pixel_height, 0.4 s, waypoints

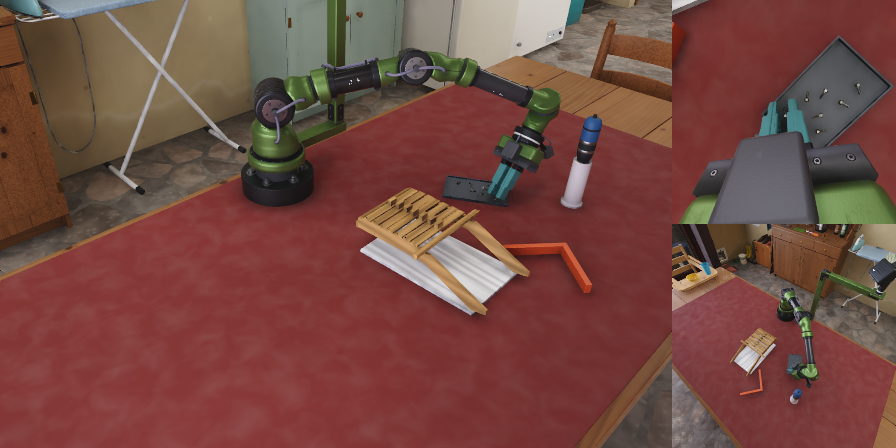R 377 748 1184, -43 83 -36, -63 1 77, 13. Camera 771, 0 58 82, 100 -1 0

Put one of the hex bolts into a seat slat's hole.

R496192020500500500487
